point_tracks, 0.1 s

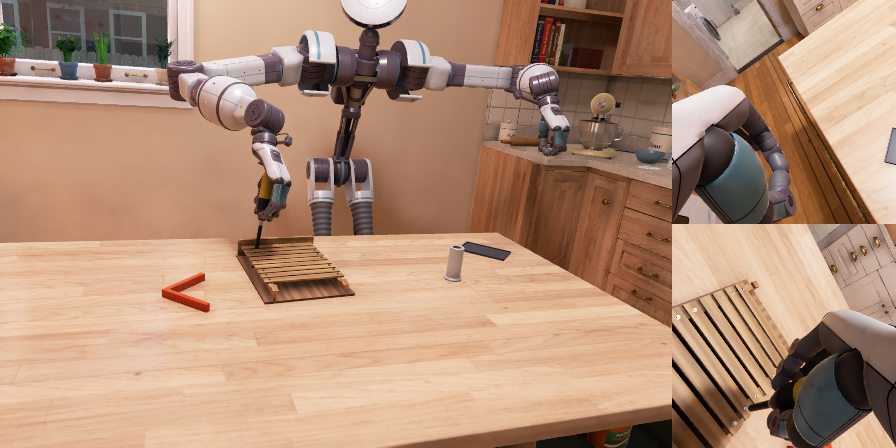R -192 -35 1383, -38 91 18, 58 38 -72, 20, tips 22 39 152, 33 80 154, 9 80 154. L 698 -222 1739, -8 96 29, -29 -30 91, 0, tips 24 -50 133, 28 -64 135, 9 -54 88. Base. Camera 539, 8 -95 -29
0: (278.3, 167.3, 1.362)
1: (258.0, 207.0, 1.398)
2: (265.4, 212.6, 1.369)
3: (0.022, 0.039, 0.152)
4: (0.033, 0.080, 0.154)
5: (0.009, 0.080, 0.154)
10: (554.3, 118.5, 1.705)
11: (545.2, 154.9, 1.748)
12: (549.2, 155.9, 1.730)
13: (0.024, -0.050, 0.133)
14: (0.028, -0.064, 0.135)
15: (0.009, -0.054, 0.088)
base: (0.000, 0.000, 0.000)

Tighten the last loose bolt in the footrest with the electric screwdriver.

0: (273.7, 166.5, 1.345)
1: (258.3, 207.7, 1.388)
2: (261.9, 211.4, 1.368)
3: (0.026, 0.061, 0.145)
4: (0.031, 0.069, 0.151)
5: (0.009, 0.068, 0.149)
10: (554.3, 118.4, 1.705)
11: (545.2, 154.8, 1.749)
12: (549.1, 155.9, 1.731)
13: (0.024, -0.051, 0.133)
14: (0.028, -0.064, 0.134)
